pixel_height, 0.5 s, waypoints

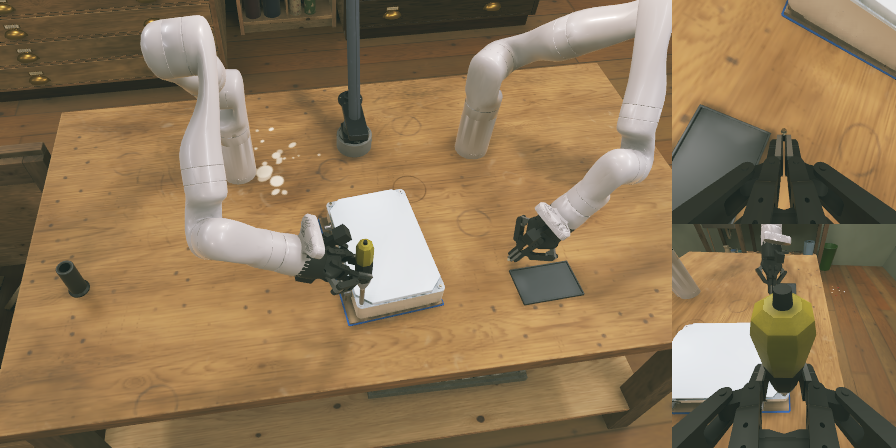R 42 922 605, 80 57 19, 23 0 -97, 32. L 425 1075 748, -47 88 -6, -54 -23 81, 2. Camera 1131, 0 79 61, 100 0 0

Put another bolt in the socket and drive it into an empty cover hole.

R357269205500500501468 L496246058478522533498
